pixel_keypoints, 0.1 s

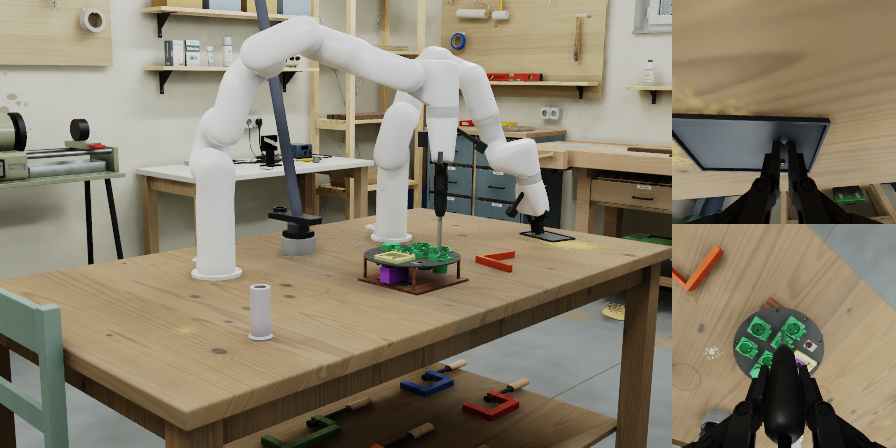R 250 -102 1916, 1 99 17, -18 16 -97, 31. L 635 6 2543, 23 92 31, -52 -16 84, 8. Camera 498, 0 -98 -18

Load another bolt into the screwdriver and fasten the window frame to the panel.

R604359500604434492603435508 L692448500696500498701502502
